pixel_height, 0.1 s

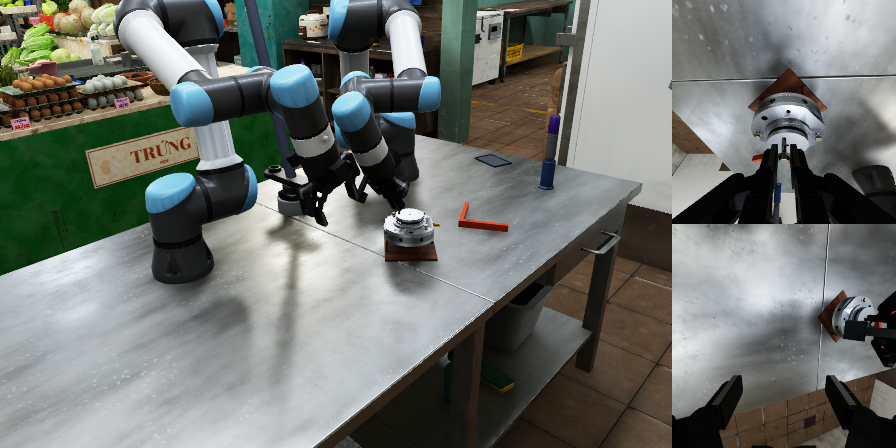R -16 441 1001, 23 94 25, 67 -34 66, 85. L 119 515 1189, 37 88 30, -67 3 74, 13. Camera 673, -2 43 90, 100 4 0

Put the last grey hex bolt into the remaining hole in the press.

R336206231500500500500 L387204151503502502487
